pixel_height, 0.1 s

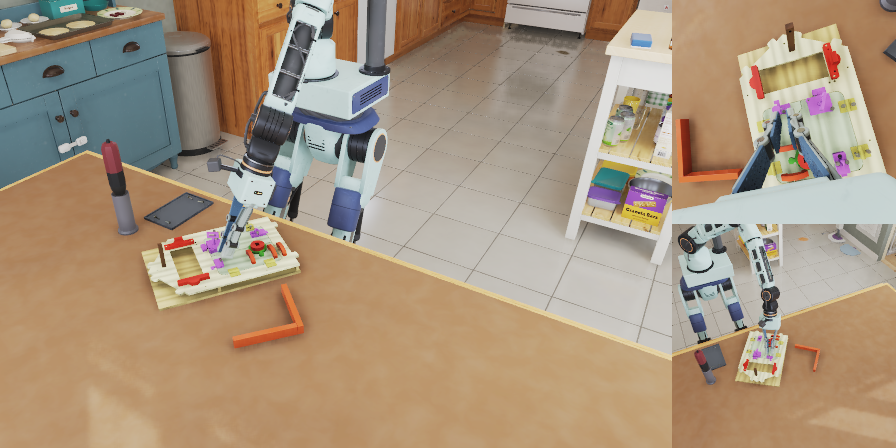R -230 712 1015, -38 91 -19, -42 2 91, 12. Base. Camera 773, 0 54 84, 100 0 0

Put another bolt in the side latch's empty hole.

R227243067500500500512 B500500500
